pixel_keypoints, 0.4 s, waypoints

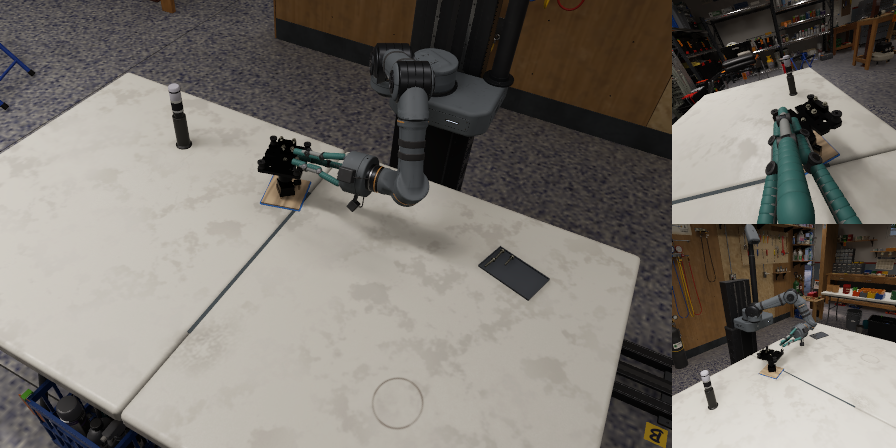R -91 -166 1456, -87 -28 39, 39 -89 23, 14. Base. Camera 1098, 4 -71 -71

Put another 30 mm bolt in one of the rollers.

R505417500461405502465394499 B500501500
